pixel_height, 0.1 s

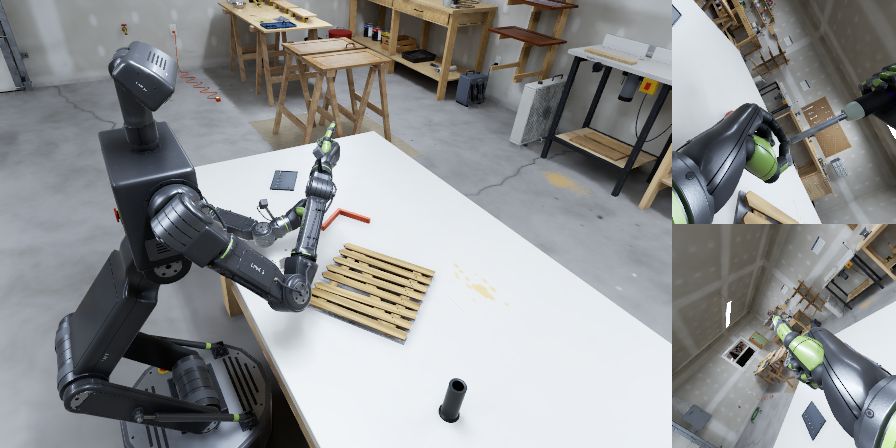R -43 587 1241, -55 -11 83, 83 -14 54, 0, tips 69 93 79, 22 38 70, 6 32 59, -11 29 57, -27 38 70. L 0 797 1191, 96 -25 -11, -11 -1 -99, 0, tips 18 -40 106, 19 -53 107, 7 -44 69, -10 -41 61, -21 -40 55. Base. Camera 942, 2 59 81, 100 -4 0

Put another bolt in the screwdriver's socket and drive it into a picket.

R313138355500500500501t496502500i501501495m500504497r499502497l500501498 L326205145500500500501t500499499i501501499m500500500l501500499 B500500500
